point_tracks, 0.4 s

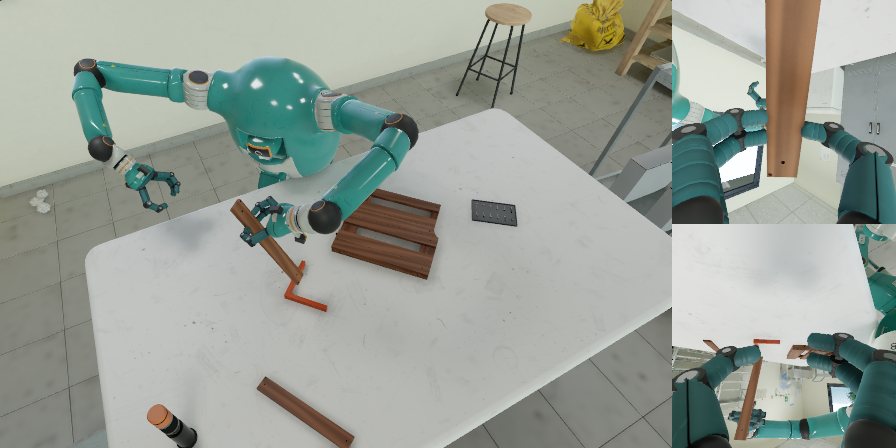R -503 -72 1258, 68 61 42, 23 -71 66, 45, tips 0 -32 130, 12 31 131, -12 31 131. L -213 -3 1007, -81 5 59, -35 76 -55, 30, tips 0 25 129, 12 -22 130, -12 -22 130. Base. Camera 1065, -1 -64 -77
0: (136.9, 173.9, 1.209)
1: (165.8, 206.9, 1.237)
2: (176.5, 192.5, 1.280)
3: (0.000, -0.032, 0.130)
4: (0.012, 0.031, 0.131)
5: (-0.012, 0.031, 0.131)
10: (284.3, 219.2, 0.937)
11: (243.6, 229.6, 0.993)
12: (253.1, 214.2, 1.021)
13: (0.000, 0.025, 0.129)
14: (0.012, -0.022, 0.130)
15: (-0.012, -0.022, 0.130)
base: (0.000, 0.000, 0.000)

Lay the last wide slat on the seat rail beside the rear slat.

0: (154.1, 187.1, 1.237)
1: (185.6, 213.9, 1.239)
2: (196.2, 195.3, 1.257)
10: (253.9, 222.6, 0.977)
11: (213.6, 223.9, 1.027)
12: (217.8, 210.7, 1.035)
13: (0.000, 0.008, 0.121)
14: (0.012, -0.008, 0.123)
15: (-0.012, -0.009, 0.124)
